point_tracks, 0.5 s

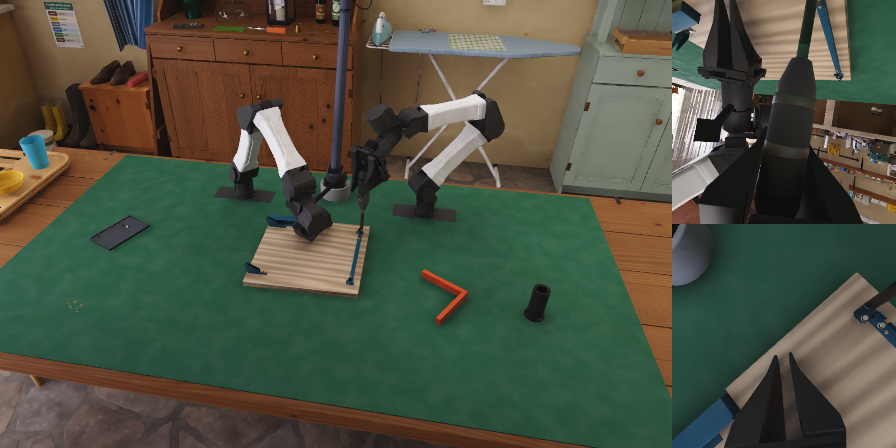R -23 -5 1537, 32 48 82, 77 37 -52, 12. L 64 -92 1424, -60 76 -26, 73 39 -55, 35. Camera 916, 0 -82 -58
0: (313.3, 200.8, 1.439)
1: (323.5, 219.4, 1.545)
2: (331.6, 223.4, 1.528)
10: (382.4, 158.6, 1.455)
11: (365.3, 193.4, 1.409)
12: (350.4, 186.5, 1.439)

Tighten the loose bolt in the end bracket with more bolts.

0: (313.3, 200.9, 1.439)
1: (323.5, 219.4, 1.545)
2: (331.6, 223.4, 1.528)
10: (378.1, 158.9, 1.435)
11: (361.0, 196.4, 1.404)
12: (348.8, 190.6, 1.430)
